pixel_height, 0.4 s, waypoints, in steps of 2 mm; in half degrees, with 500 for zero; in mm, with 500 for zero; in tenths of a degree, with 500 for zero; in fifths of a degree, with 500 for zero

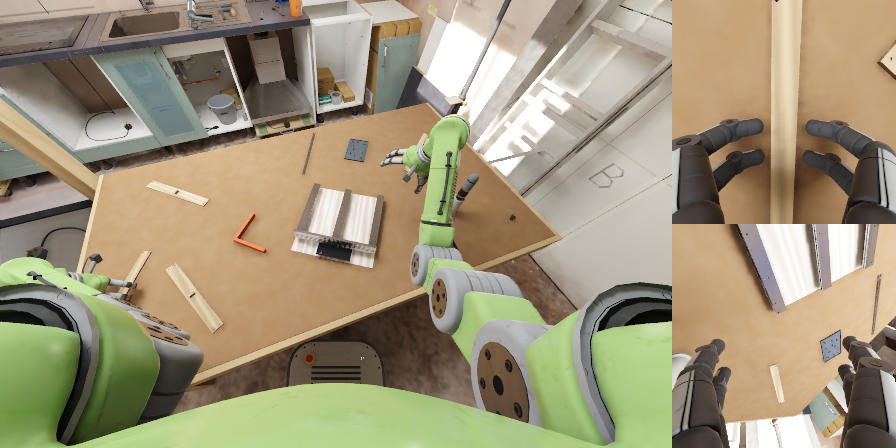R 228 574 559, -15 91 40, -79 -35 50, 126, tips 18 -74 147, 18 74 147, -18 74 147, -18 -74 147. L -703 763 218, 3 98 17, 99 -1 -11, 41, tips 18 28 131, 18 -28 130, -18 -28 130, -18 28 130. Base. Head 0 58. Camera 1535, 0 85 53, 100 0 0

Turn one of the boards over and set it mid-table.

R402173481500500500500t500500500i500500500m500500500r500500500 L124290380500500501501t500500500i500500500m500500500r500500500 B500500500 E502500
